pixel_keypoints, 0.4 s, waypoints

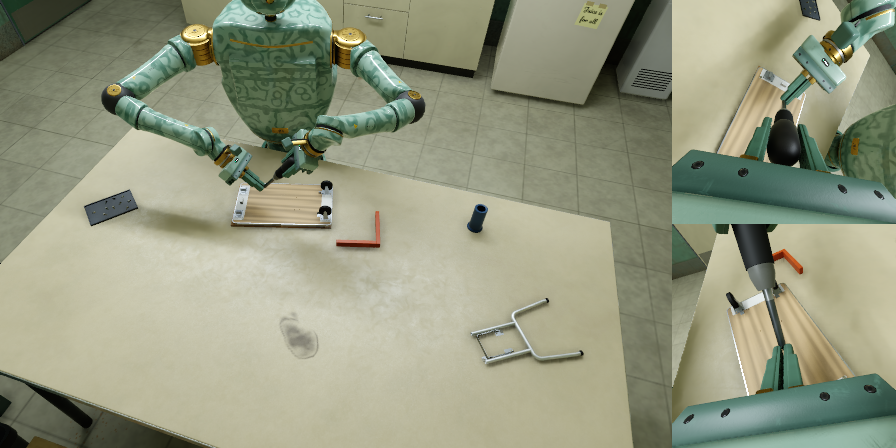R -235 -118 1418, 72 60 35, -30 72 -62, 3. L -142 -163 1320, -60 36 71, -12 -92 37, 34. Base. Camera 1854, 1 -65 -76

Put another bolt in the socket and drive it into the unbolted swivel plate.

R393404499426436500422447496 L474383497451403496452423498
